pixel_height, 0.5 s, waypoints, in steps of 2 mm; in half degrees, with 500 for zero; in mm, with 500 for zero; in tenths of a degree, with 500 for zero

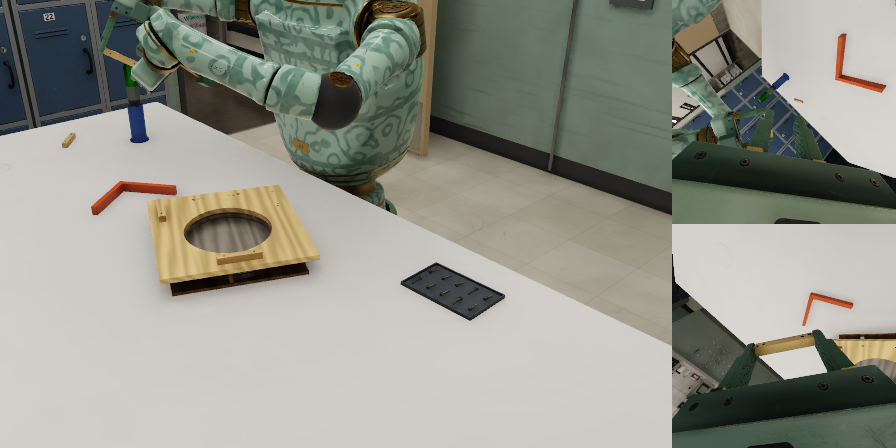R -443 355 1449, -42 86 -28, 88 47 13, 77. L -337 361 1300, -29 53 80, -60 55 -59, 28. Base. Camera 1402, 0 46 89, 100 0 0

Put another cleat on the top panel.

R130054527493507500489 L132061530533501481500
